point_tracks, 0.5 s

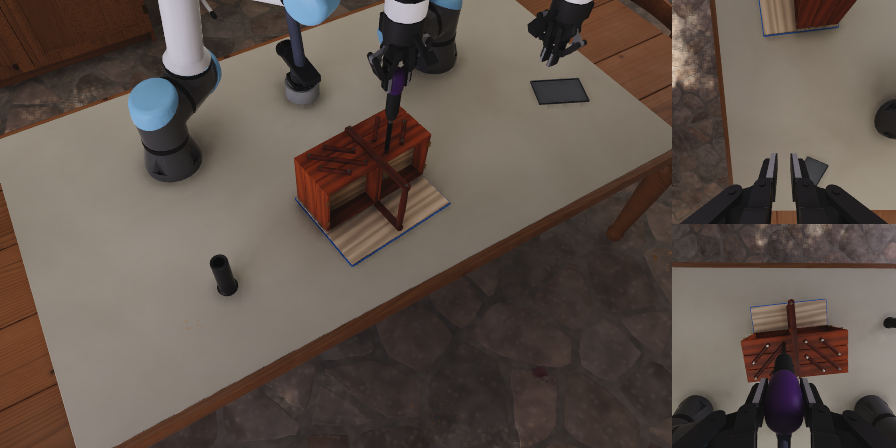R 119 -288 1064, -1 55 83, -87 41 -28, 34. L 478 -379 1205, 0 55 84, -49 -73 48, 14. Camera 1119, 0 -55 -83
0: (402.5, 24.3, 0.964)
1: (407.2, 72.1, 1.072)
2: (384.0, 81.3, 1.057)
10: (569.4, 5.1, 1.105)
11: (544.8, 48.3, 1.213)
12: (555.2, 57.1, 1.197)

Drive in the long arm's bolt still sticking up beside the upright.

0: (401.9, 27.1, 0.969)
1: (404.7, 75.0, 1.075)
2: (385.8, 82.6, 1.063)
